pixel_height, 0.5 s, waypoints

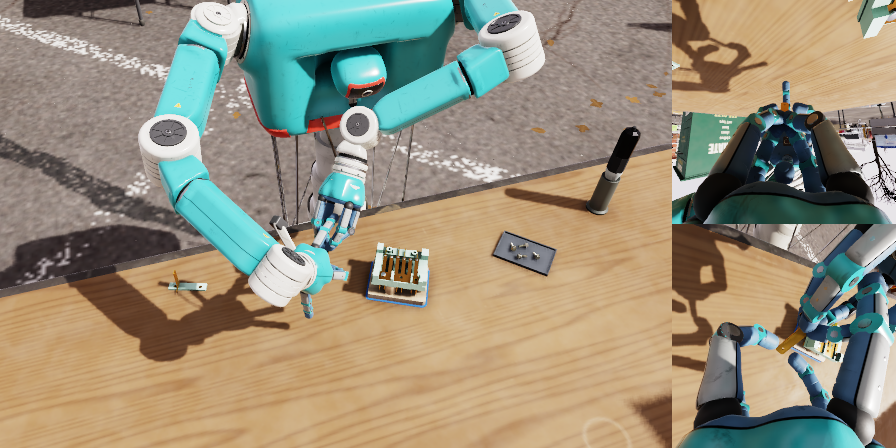R -16 805 664, 27 70 66, 93 -2 -37, 19, tips 0 -17 111, 88 0 115, 0 16 112, -90 0 114. L -7 777 691, -28 69 -67, 86 48 14, 0, tips 0 6 122, 6 0 123, 0 -6 122, -6 0 122. Base. Camera 922, 1 72 69, 100 -1 0

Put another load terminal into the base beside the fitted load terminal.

R319265129500500500501t500500500i508500494m500500500r494500494 L327243144t500479483i466500470m500529474r530500474
